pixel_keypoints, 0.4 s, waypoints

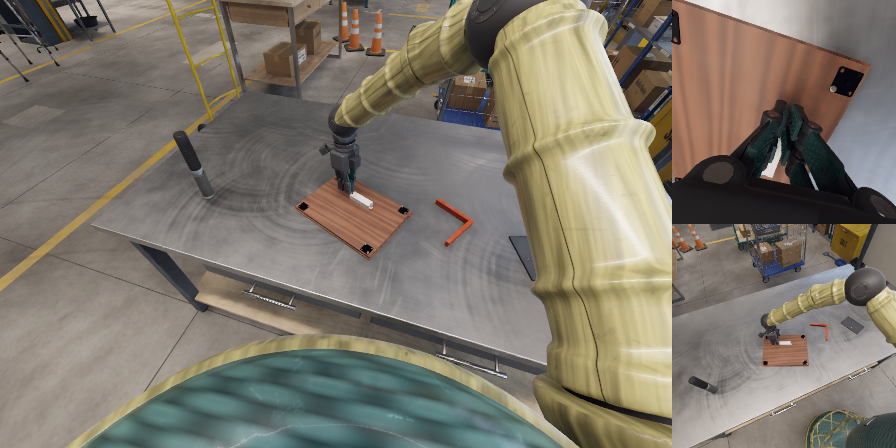R 34 -127 917, 5 68 73, 66 -58 49, 6. Camera 663, 0 -64 -77

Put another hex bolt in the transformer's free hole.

R508398502508445504510442499
